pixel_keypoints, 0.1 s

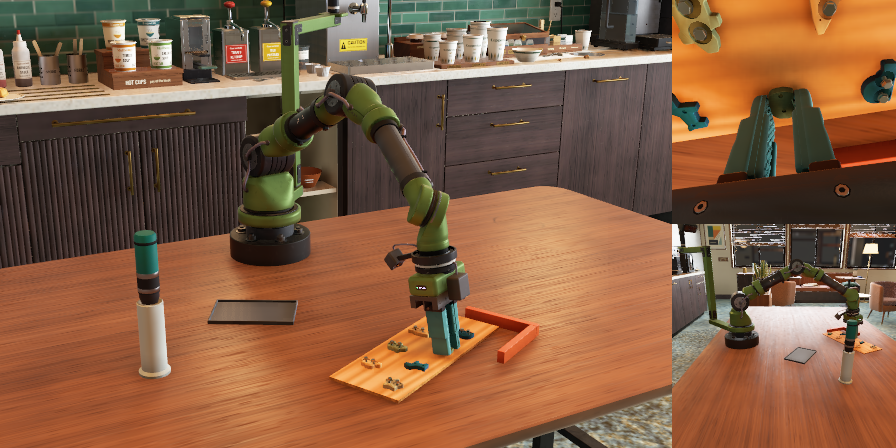R 172 187 1348, 15 97 20, 59 -25 77, 18. Camera 605, 0 -95 -30

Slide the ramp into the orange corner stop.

R608571493615684498621677488
